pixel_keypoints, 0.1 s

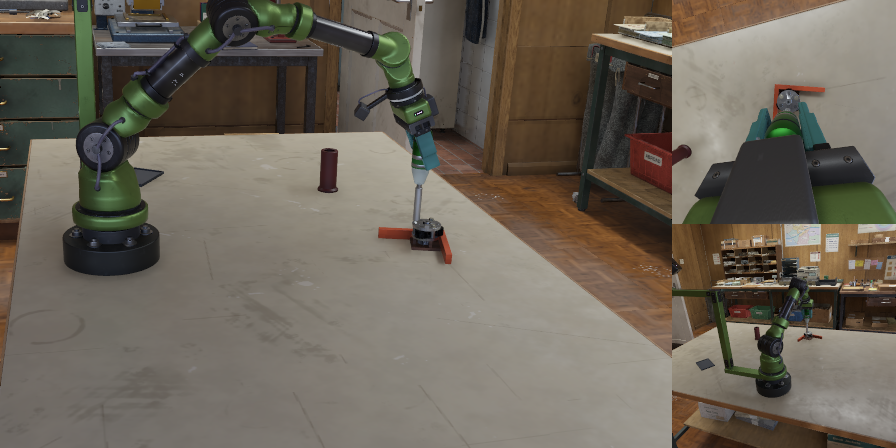R 172 -125 1707, 33 85 41, 24 34 -91, 41. Camera 633, 5 -94 -34

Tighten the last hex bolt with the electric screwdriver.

R570328503587409492590415513
